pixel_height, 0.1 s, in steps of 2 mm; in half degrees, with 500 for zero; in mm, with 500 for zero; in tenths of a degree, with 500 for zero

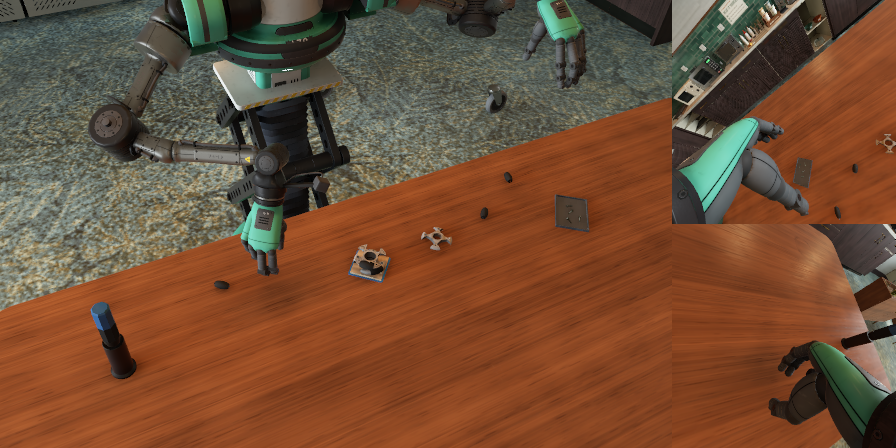R -109 962 876, 5 97 23, -24 24 -94, 42, tips 15 18 124, 23 75 125, 7 75 125, -10 40 66, -22 39 60. L 442 668 1140, 0 100 0, -44 0 90, 96, tips 15 12 123, 21 -106 124, 4 -106 125, -13 -107 122, -28 -104 102. Base. Camera 1810, 1 70 71, 100 -2 0

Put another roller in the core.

R251257423489500503501t500500500i500501500m500501500r500500500l500500500 L544067571500500500500 B500500500
